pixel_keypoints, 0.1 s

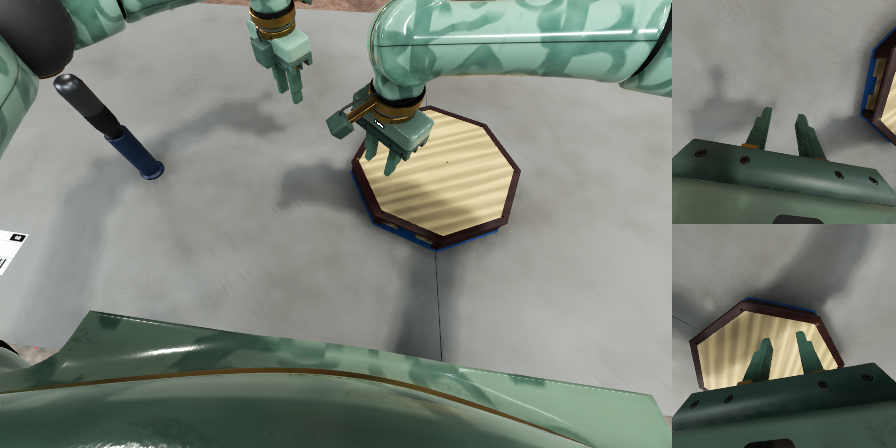R 78 -111 487, 1 39 92, -69 -67 29, 34. L -92 -267 562, 4 42 90, 70 64 -33, 34. Base. Camera 490, 0 -43 -90

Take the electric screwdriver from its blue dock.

R556324500555418500532390500 L440207500462310500445291500 B498529517
